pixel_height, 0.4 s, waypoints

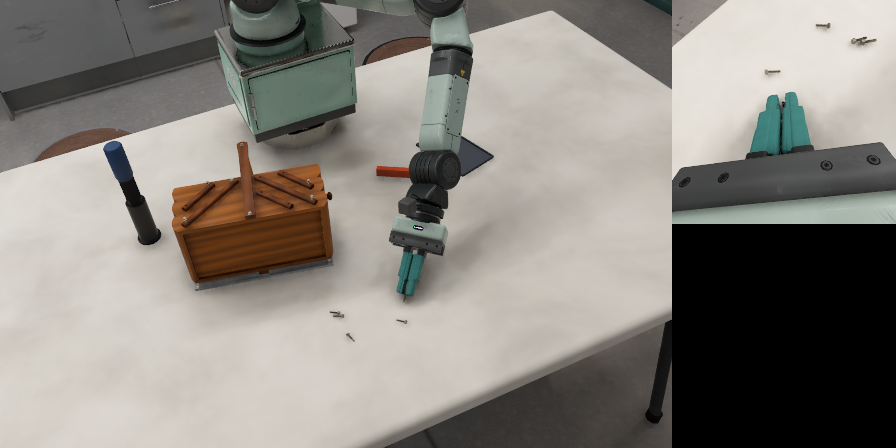R 57 902 734, -30 57 -77, -93 0 36, 6. Camera 920, -5 70 71, 100 8 0

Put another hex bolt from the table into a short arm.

R348236134534530483494
